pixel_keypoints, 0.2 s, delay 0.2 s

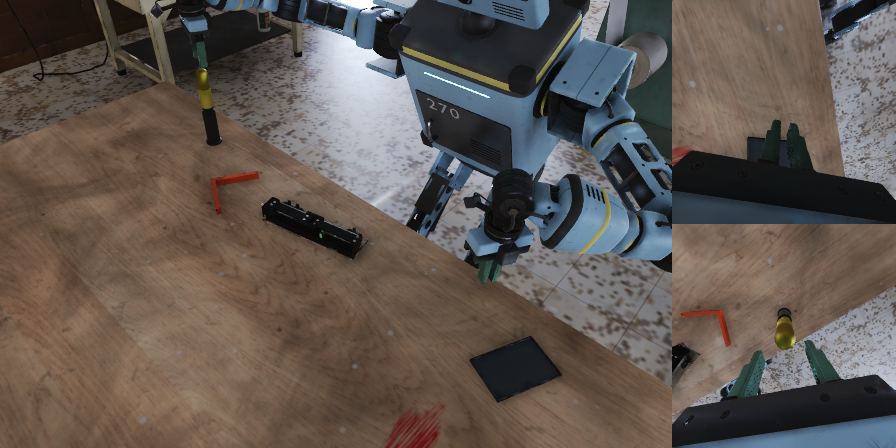R -371 -453 1368, -1 73 68, -44 -62 65, 56. L 303 102 1001, 0 73 69, 96 -19 19, 11. Base. Camera 879, 1 -73 -68

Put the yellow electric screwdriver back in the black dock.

R355176492367252492360235493 L663510500
